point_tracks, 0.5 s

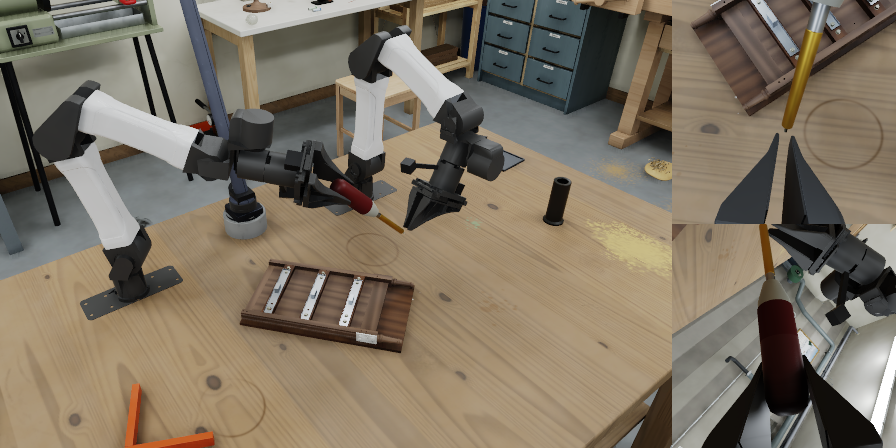R 18 -58 1032, 98 18 2, 16 -91 39, 35. L 151 0 1157, -37 90 22, -53 -40 75, 11. Camera 782, -2 -82 -58
0: (280.5, 179.6, 1.030)
1: (342.8, 204.9, 1.022)
2: (347.4, 178.4, 1.043)
10: (432.2, 168.8, 1.131)
11: (403.9, 219.9, 1.169)
12: (413.4, 225.9, 1.146)

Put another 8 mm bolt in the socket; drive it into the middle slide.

0: (274.6, 175.4, 0.994)
1: (332.5, 213.9, 0.995)
2: (339.7, 193.2, 1.024)
10: (431.0, 174.4, 1.107)
11: (404.2, 227.0, 1.147)
12: (408.0, 231.3, 1.123)
